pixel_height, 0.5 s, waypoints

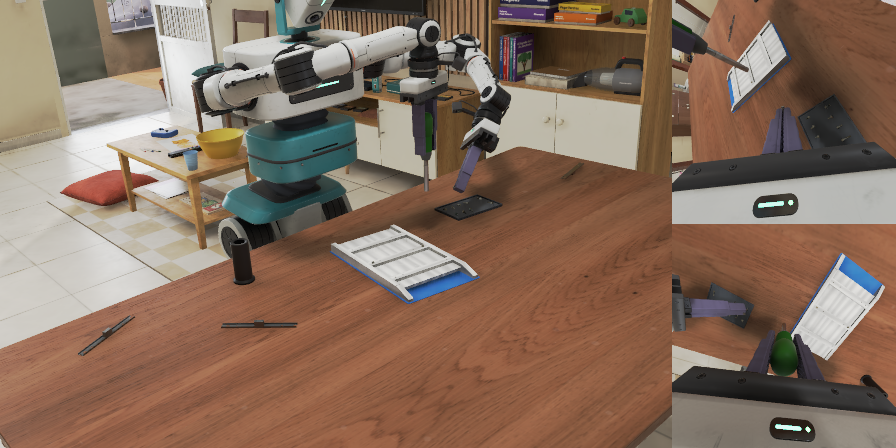R 169 502 1618, 0 100 0, -61 0 -79, 35. L 262 638 1707, -45 69 -57, -23 53 82, 2. Base. Camera 722, -3 39 92, 100 7 0

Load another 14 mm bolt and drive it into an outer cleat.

R424146221500500500465 L447185097495470562498 B500500500
